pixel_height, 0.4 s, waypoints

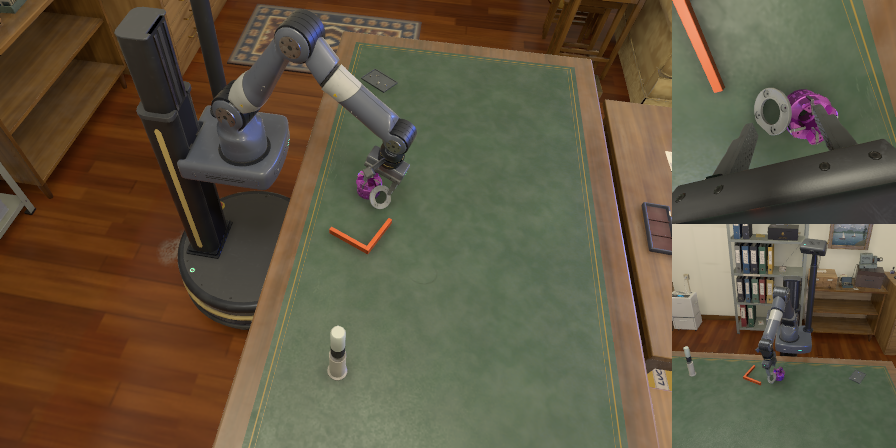R 128 1112 967, -16 98 15, -86 -21 47, 69. Base. Camera 1205, 0 80 59, 100 0 0

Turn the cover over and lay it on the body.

R380184094512444492508
